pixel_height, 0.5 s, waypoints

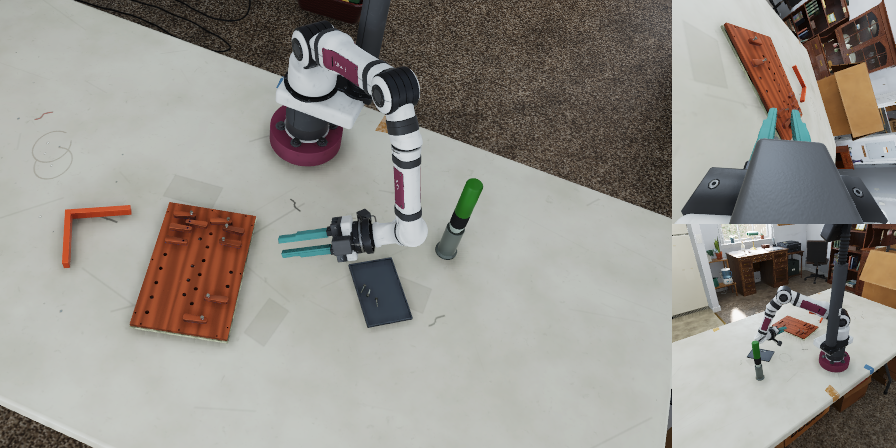R 27 1166 755, -95 32 -1, -27 -81 53, 20. Camera 1255, 9 82 57, 99 -11 0

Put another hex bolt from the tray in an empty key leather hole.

R299249086544453513500
